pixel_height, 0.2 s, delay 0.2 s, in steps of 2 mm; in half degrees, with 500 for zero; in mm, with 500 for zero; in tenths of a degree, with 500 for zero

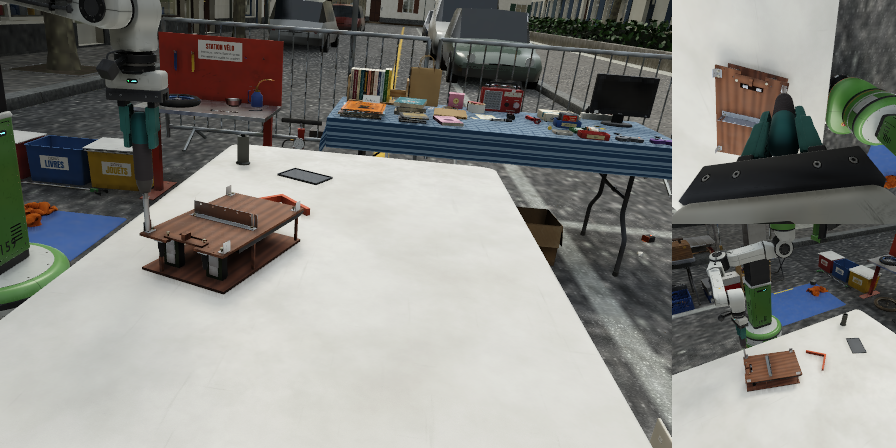R -336 247 989, 1 100 -1, -100 1 0, 32. Base. Camera 1266, 2 36 93, 100 -7 0

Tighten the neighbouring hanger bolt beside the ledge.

R140138510500500501468
